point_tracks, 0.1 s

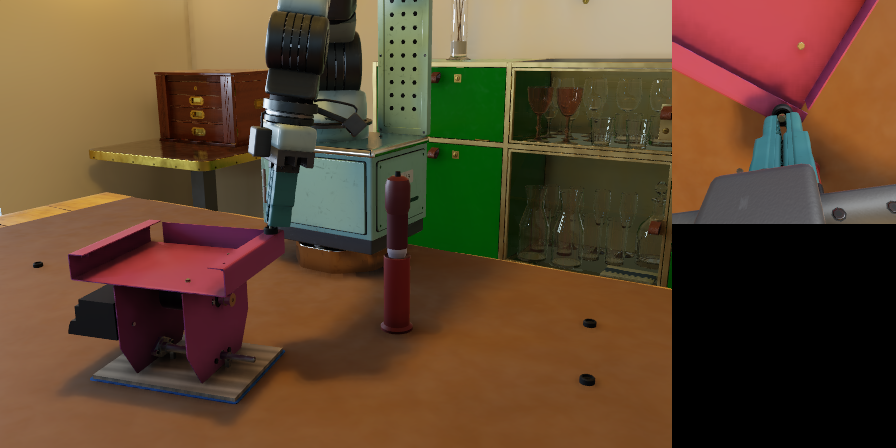R -76 -9 898, -13 97 20, -35 -24 91, 6. Camera 417, -2 -97 -26
0: (287.5, 125.8, 0.874)
1: (280.0, 218.7, 0.886)
2: (274.6, 214.2, 0.910)

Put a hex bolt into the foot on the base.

0: (287.6, 125.8, 0.874)
1: (279.4, 218.2, 0.889)
2: (275.3, 214.7, 0.907)
